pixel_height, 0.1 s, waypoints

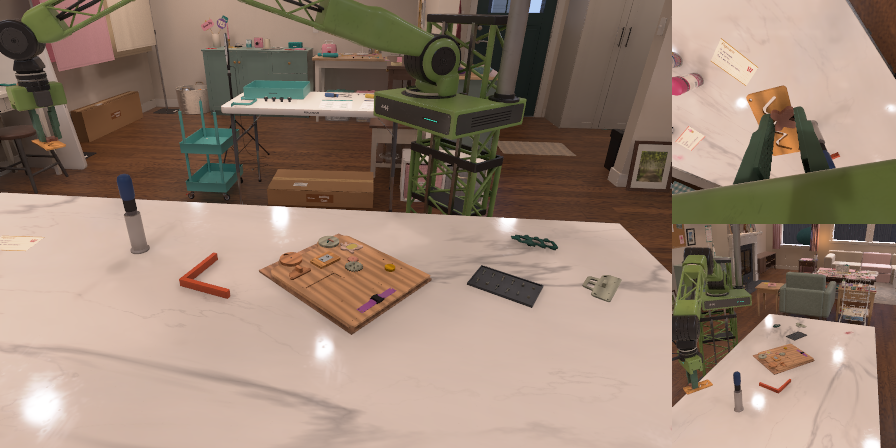R -736 322 1103, 1 100 0, 64 0 77, 26. Base. Camera 593, 0 45 89, 100 0 0

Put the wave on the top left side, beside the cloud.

R050139271500501500490 B468527506
